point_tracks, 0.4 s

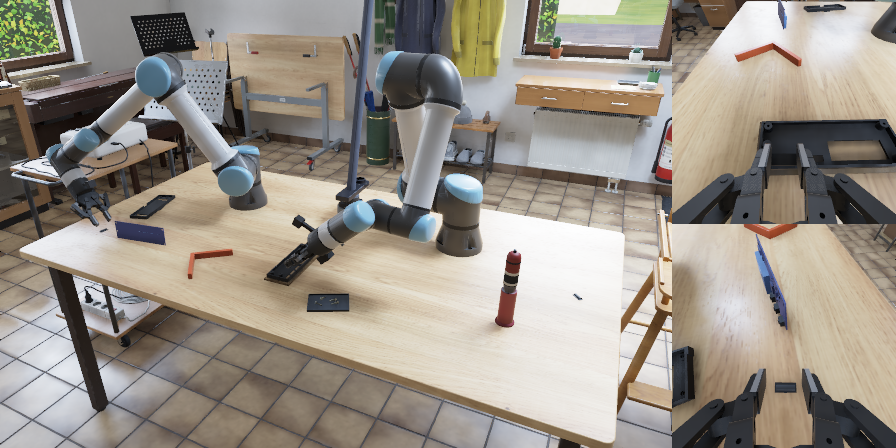R -834 -22 1839, 57 82 -5, -59 37 -72, 40. L -121 102 1508, -66 45 60, 45 -40 80, 28. Camera 819, -2 -90 -44
0: (80.7, 189.0, 1.845)
1: (106.9, 213.8, 1.861)
2: (91.5, 219.8, 1.818)
10: (320.1, 240.5, 1.436)
11: (297.6, 254.4, 1.527)
12: (289.1, 261.9, 1.489)

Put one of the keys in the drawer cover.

0: (80.8, 188.9, 1.845)
1: (107.0, 213.7, 1.861)
2: (91.5, 219.7, 1.817)
10: (319.0, 242.6, 1.446)
11: (295.7, 256.6, 1.534)
12: (288.1, 263.7, 1.498)
